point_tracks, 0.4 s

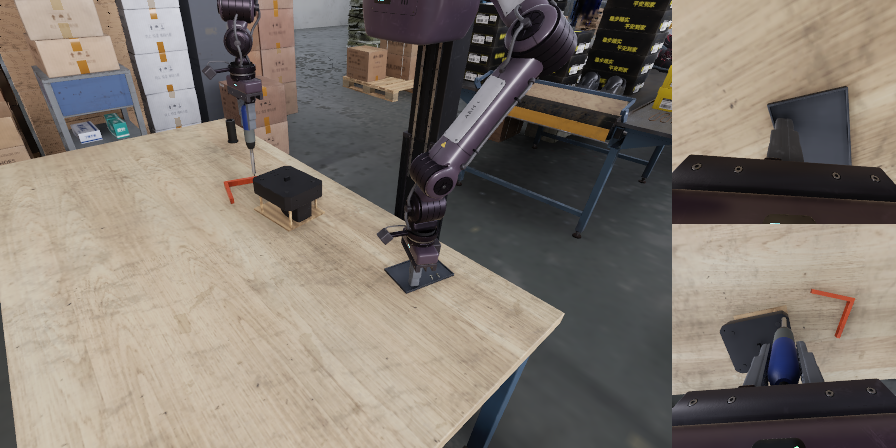R -243 -280 1049, -1 83 56, -63 -44 64, 30. L 187 134 907, -1 83 56, -15 -55 82, 0. Base. Camera 1394, 1 -83 -55
0: (242.1, 76.9, 0.982)
1: (251.9, 124.6, 1.033)
2: (243.1, 119.8, 1.065)
10: (419.3, 238.6, 0.840)
11: (411.5, 276.2, 0.915)
12: (414.2, 281.8, 0.899)
base: (0.000, 0.000, 0.000)

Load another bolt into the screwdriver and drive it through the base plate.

0: (242.1, 76.7, 0.981)
1: (249.2, 123.0, 1.042)
2: (245.7, 121.0, 1.055)
10: (417.1, 237.3, 0.847)
11: (409.5, 274.8, 0.922)
12: (412.1, 280.3, 0.906)
